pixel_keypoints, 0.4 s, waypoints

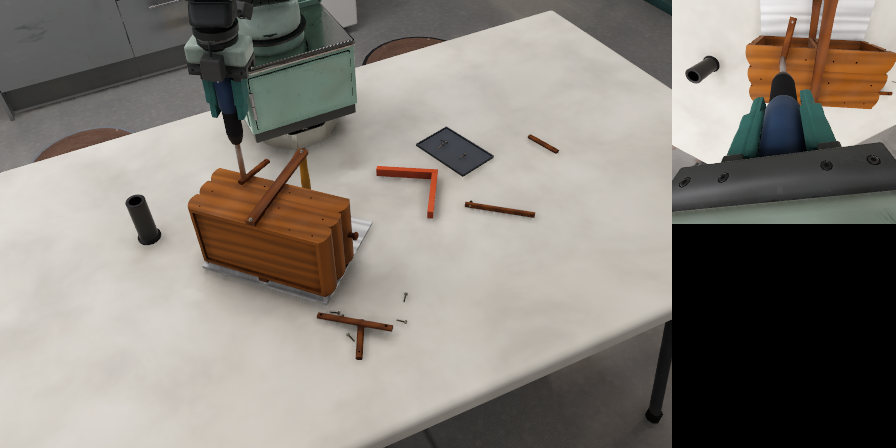R -176 -191 1060, 3 72 70, 98 11 -15, 34. Camera 920, -8 -71 -70

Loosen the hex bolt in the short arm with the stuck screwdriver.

R383227502388326498400328503
